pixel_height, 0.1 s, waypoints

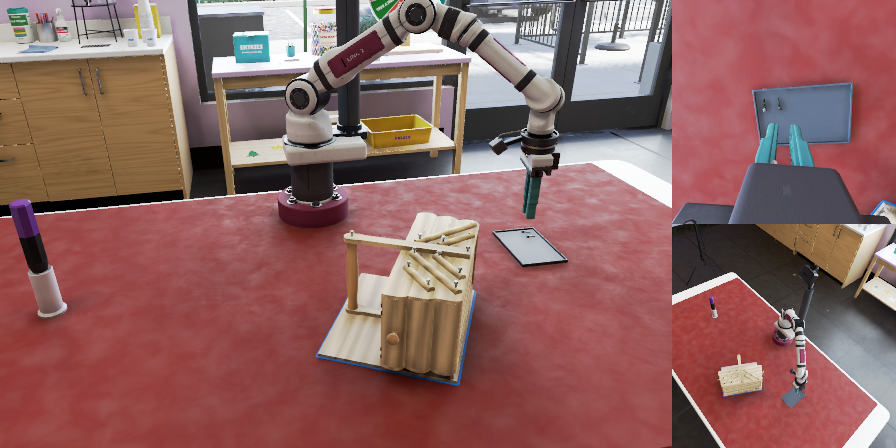R 391 494 1037, 4 100 8, -2 8 -100, 13. Camera 570, -1 45 90, 100 2 0

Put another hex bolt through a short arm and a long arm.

R527226031491470502500
